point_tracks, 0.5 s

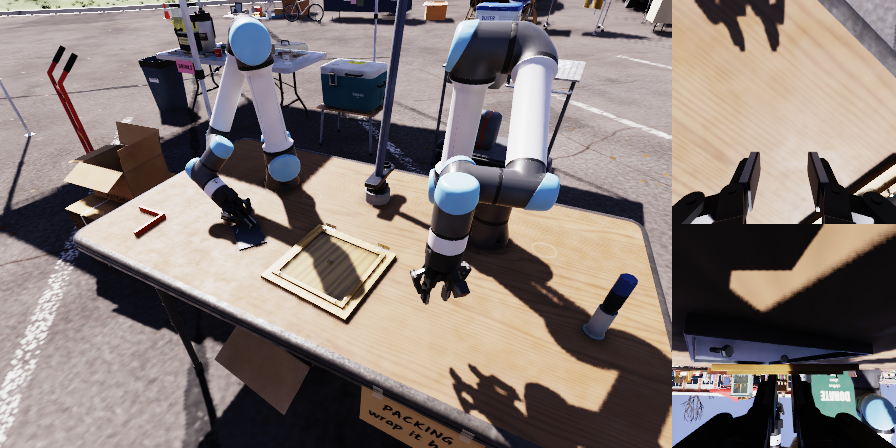R -311 -11 1250, 72 69 -11, 58 -50 64, 12. L 230 160 813, 3 80 60, -98 14 -14, 40. Camera 773, -3 -80 -60
0: (224.2, 196.9, 1.263)
1: (243.9, 222.1, 1.239)
2: (250.7, 217.6, 1.260)
10: (443.0, 253.5, 0.741)
11: (422.6, 294.5, 0.809)
12: (447.1, 290.3, 0.817)

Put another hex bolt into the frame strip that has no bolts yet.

0: (224.8, 199.3, 1.270)
1: (244.5, 224.5, 1.246)
2: (251.1, 220.0, 1.266)
